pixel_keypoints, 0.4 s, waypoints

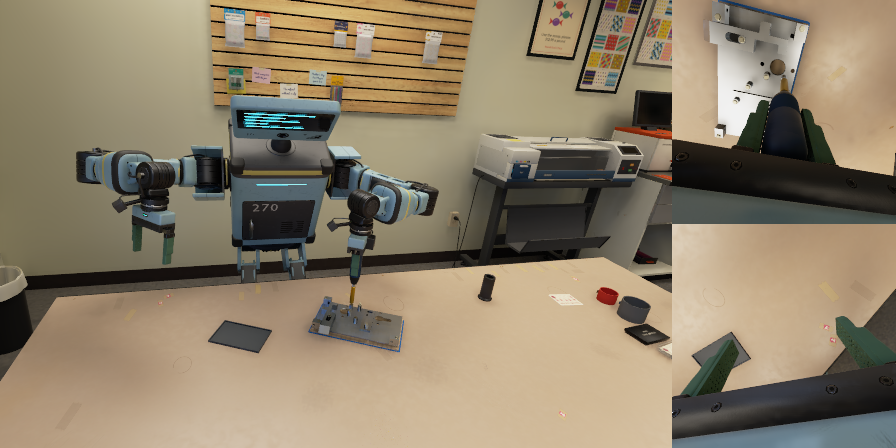R -489 77 1035, -16 96 23, -86 -25 44, 110. L 61 135 1179, -8 92 37, 25 -34 91, 34. Base. Camera 731, 7 -92 -38

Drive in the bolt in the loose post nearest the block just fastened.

R318476500 L523514501520565489518570515 B500500500
